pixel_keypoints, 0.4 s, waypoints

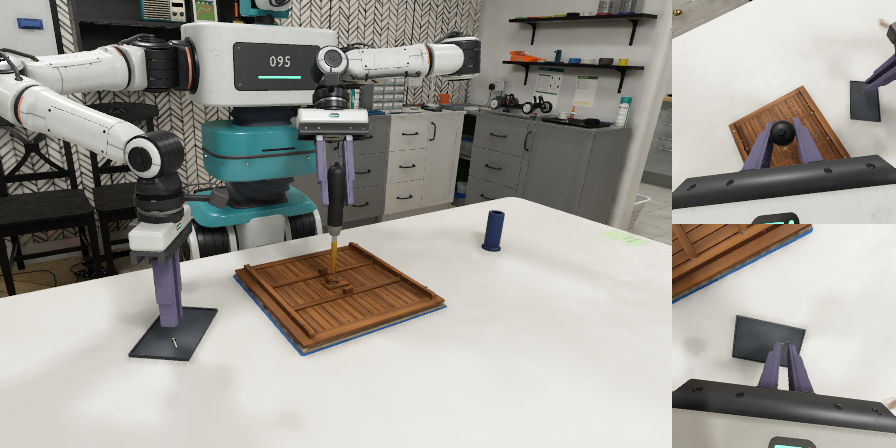R -262 145 732, -4 94 35, 0 35 -94, 13. L 2 -45 840, 6 99 -14, -98 3 -18, 34. Base. Camera 457, 3 -94 -35

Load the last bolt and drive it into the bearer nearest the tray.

R329529489333625487339639494 L496367500494462504505462496
